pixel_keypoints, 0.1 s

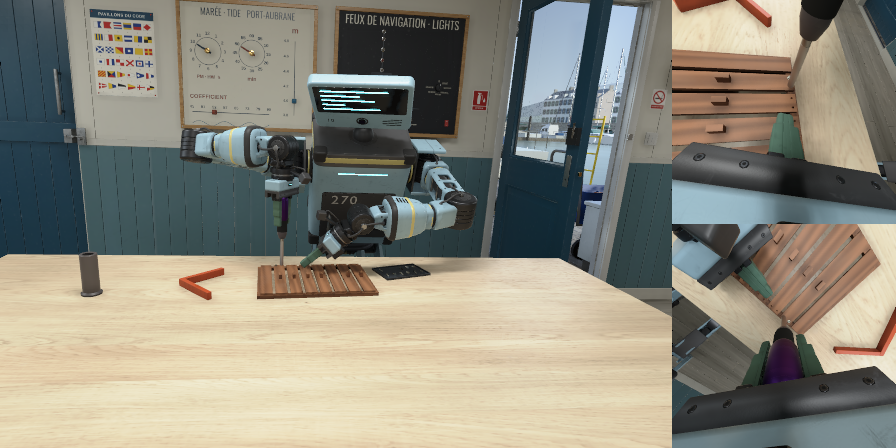R -156 -10 1234, -5 97 23, -41 19 -89, 34. L -90 113 1255, -77 61 20, 8 -22 97, 0. Base. Camera 1194, 4 -97 -23

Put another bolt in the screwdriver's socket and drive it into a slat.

R446434500447495488443496513 L500520500469554504468559497
